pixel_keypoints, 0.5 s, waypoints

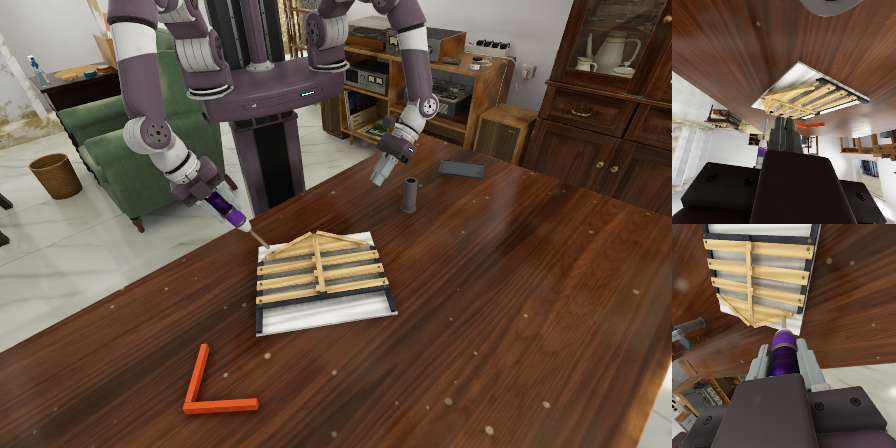R -243 -31 801, 45 59 67, -79 62 -2, 35. L 109 -119 956, -52 84 12, 54 44 -72, 2. Base. Camera 1423, -5 -78 -63

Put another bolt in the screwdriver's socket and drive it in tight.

R382381476425434474418443476 L563374500541434503538431497 B500500500
